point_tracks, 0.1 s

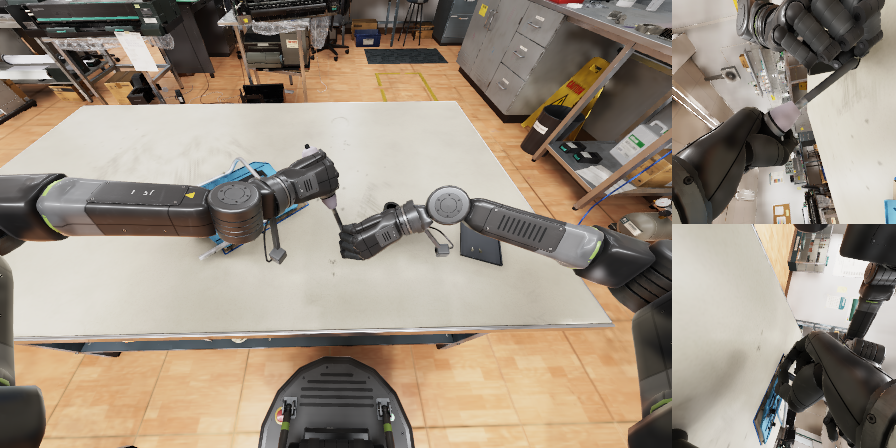R 20 35 516, -62 -5 78, -63 63 -46, 0, tips 18 40 106, 19 52 108, 7 44 65, -10 43 58, -21 41 53. L -28 -112 491, 5 -47 88, -97 17 15, 0, tips 36 -63 103, 20 -36 71, 5 -34 70, -9 -31 65, -22 -29 64. Base. Camera 1259, 0 -59 -80
0: (385.1, 244.4, 0.423)
1: (346.1, 235.2, 0.521)
2: (340.9, 240.9, 0.512)
3: (0.018, 0.040, 0.106)
4: (0.019, 0.052, 0.108)
5: (0.007, 0.044, 0.065)
6: (-0.010, 0.043, 0.058)
7: (-0.021, 0.041, 0.053)
10: (315.1, 190.3, 0.385)
11: (317.7, 172.6, 0.492)
12: (326.5, 170.7, 0.489)
13: (0.036, -0.063, 0.103)
14: (0.020, -0.036, 0.071)
15: (0.005, -0.034, 0.070)
16: (-0.009, -0.031, 0.065)
17: (-0.022, -0.029, 0.064)
base: (0.000, 0.000, 0.000)

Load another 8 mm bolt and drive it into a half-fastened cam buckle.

0: (385.1, 244.2, 0.423)
1: (346.1, 235.0, 0.521)
2: (340.9, 240.7, 0.511)
3: (0.021, 0.060, 0.091)
4: (0.024, 0.033, 0.092)
5: (0.007, 0.045, 0.064)
6: (-0.010, 0.043, 0.056)
7: (-0.021, 0.042, 0.052)
10: (314.9, 190.2, 0.394)
11: (318.8, 175.8, 0.505)
12: (327.4, 173.8, 0.501)
13: (0.034, -0.065, 0.102)
14: (0.022, -0.046, 0.056)
15: (0.005, -0.046, 0.059)
16: (-0.010, -0.043, 0.053)
17: (-0.022, -0.040, 0.046)
